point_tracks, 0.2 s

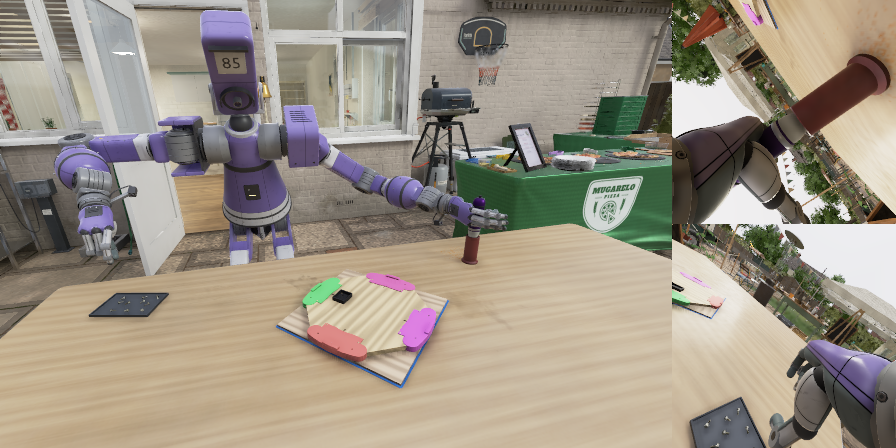R -528 87 724, 16 98 15, 48 5 -88, 37, tips 15 11 114, 15 83 114, 6 44 74, -10 40 66. L 471 -16 888, 96 8 -28, 28 -36 89, 96, tips 15 12 123, 21 -106 124, 4 -107 125, -12 -106 122. Base. Camera 464, -3 -93 -36
0: (98.5, 209.9, 0.706)
1: (114.1, 257.8, 0.749)
2: (110.3, 261.6, 0.699)
3: (0.015, 0.011, 0.114)
4: (0.015, 0.083, 0.114)
5: (0.006, 0.044, 0.074)
6: (-0.010, 0.040, 0.066)
10: (452.9, 214.6, 0.921)
11: (493.4, 211.0, 0.939)
12: (500.8, 224.7, 0.836)
13: (0.015, 0.012, 0.123)
14: (0.021, -0.106, 0.124)
15: (0.004, -0.107, 0.125)
16: (-0.012, -0.106, 0.122)
base: (0.000, 0.000, 0.000)

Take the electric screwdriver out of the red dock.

10: (453.0, 214.6, 0.921)
11: (493.4, 211.0, 0.940)
12: (500.9, 224.8, 0.837)
13: (0.016, 0.009, 0.124)
14: (0.021, -0.099, 0.126)
15: (0.004, -0.104, 0.125)
16: (-0.013, -0.106, 0.122)
